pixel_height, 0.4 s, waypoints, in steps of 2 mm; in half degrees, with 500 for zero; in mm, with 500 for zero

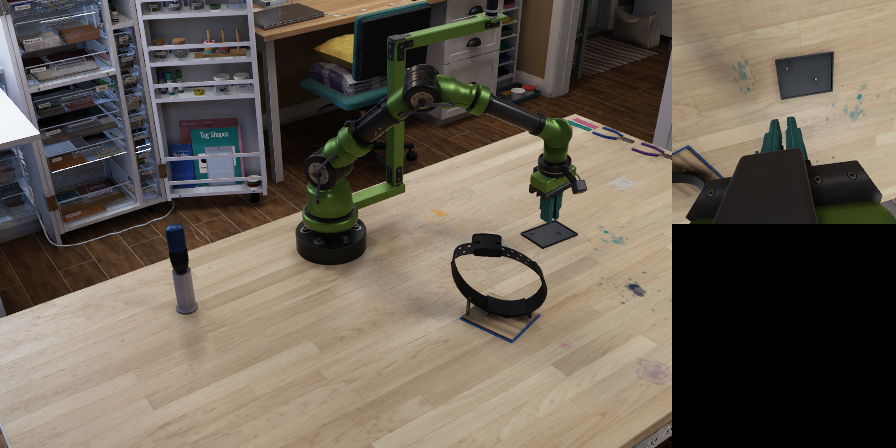R 464 891 1502, 8 99 13, 83 -13 54, 11. Camera 1757, -1 52 86, 100 3 0

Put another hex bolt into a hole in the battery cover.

R552223393484465507500
